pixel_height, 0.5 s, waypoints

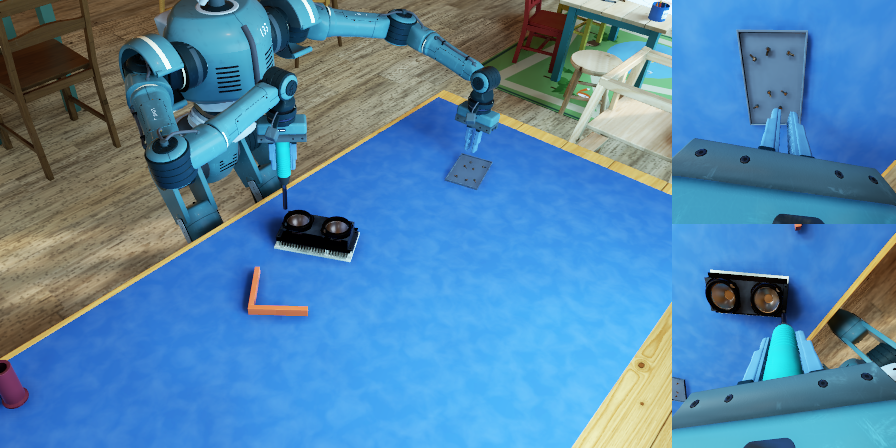R -111 856 1216, 0 100 0, -100 0 -6, 34. L 402 992 1507, -3 100 -2, -76 -1 65, 11. Base. Camera 1056, 1 65 76, 100 -2 0

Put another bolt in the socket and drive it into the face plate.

R282162201500500500466 L473152035502499496500 B500500500
